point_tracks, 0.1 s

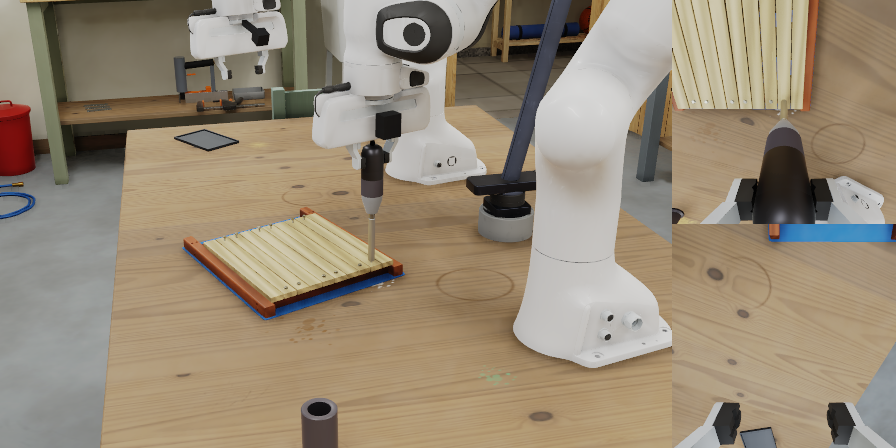R -186 -309 1637, 10 96 28, -84 23 -50, 60. L 57 -104 1279, 1 92 39, 84 -22 50, 36. Camera 625, -2 -92 -40
0: (234.5, 8.1, 1.604)
1: (259.9, 66.8, 1.657)
2: (224.3, 72.2, 1.617)
10: (371.9, 81.4, 1.231)
11: (385.6, 153.6, 1.293)
12: (356.5, 160.1, 1.265)

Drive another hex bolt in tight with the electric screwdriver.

10: (372.3, 84.2, 1.232)
11: (376.7, 158.2, 1.285)
12: (366.4, 160.6, 1.275)
